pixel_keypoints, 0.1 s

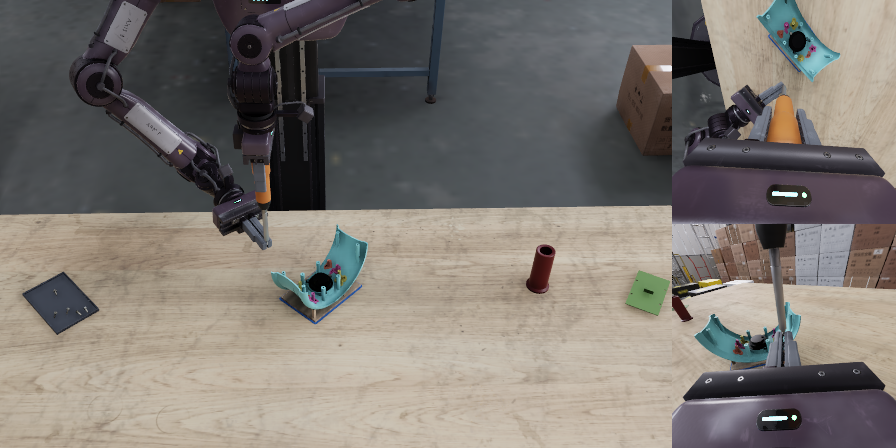R -147 37 1577, 58 64 -51, -81 39 -43, 2. L -141 -86 1458, -1 75 66, -3 66 -75, 35. Base. Camera 1176, 0 -75 -66

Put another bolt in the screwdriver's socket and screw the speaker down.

R399471500432522499425527500 L421354499423437508426428490 B500500500
